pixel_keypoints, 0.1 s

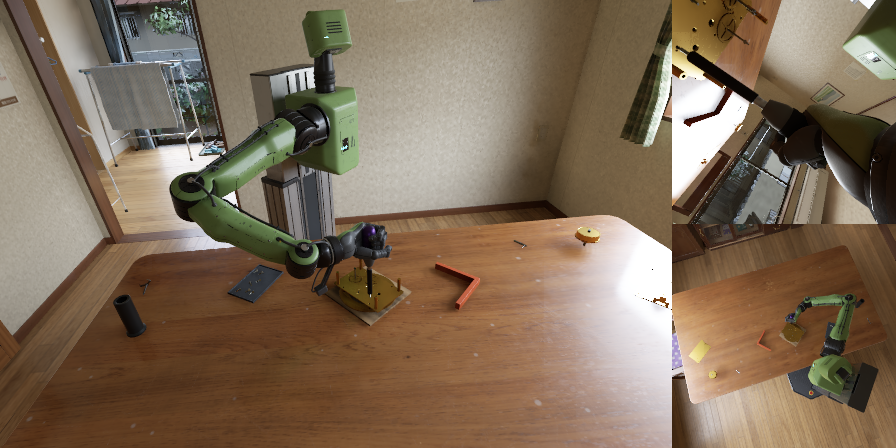R 138 49 814, 99 6 -16, 17 -49 85, 0, tips 35 63 103, 20 36 70, 6 35 69, -9 32 63. Base. Camera 1440, -6 -86 -51

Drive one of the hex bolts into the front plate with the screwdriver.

R508531512558543506558536505t499502499i501509486m500508489r499511491 B500500500
